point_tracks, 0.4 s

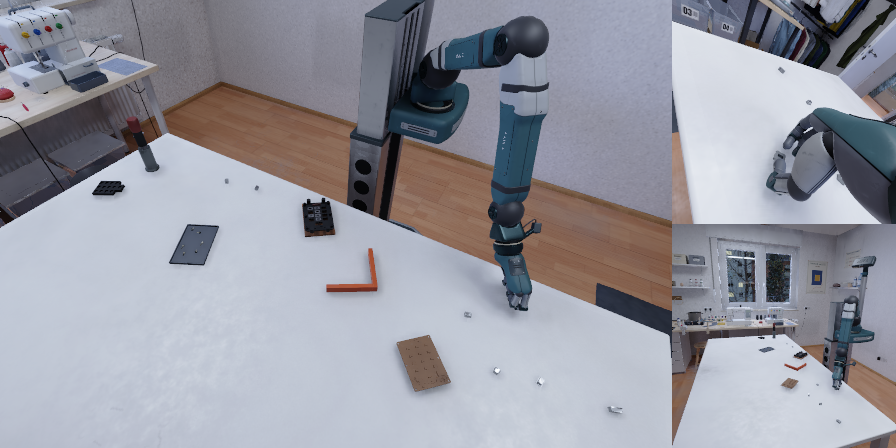R 447 191 912, 12 69 71, 5 71 -70, 10, tips 18 29 106, 18 65 108, 6 43 74. Base. Camera 780, 2 -70 -71
0: (522.0, 269.8, 0.826)
1: (507.8, 293.0, 0.922)
2: (512.3, 303.1, 0.901)
3: (0.018, 0.029, 0.106)
4: (0.018, 0.065, 0.108)
5: (0.006, 0.043, 0.074)
base: (0.000, 0.000, 0.000)

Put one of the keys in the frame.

0: (521.6, 271.9, 0.829)
1: (507.5, 295.0, 0.925)
2: (512.0, 305.0, 0.904)
3: (0.017, 0.029, 0.106)
4: (0.017, 0.064, 0.108)
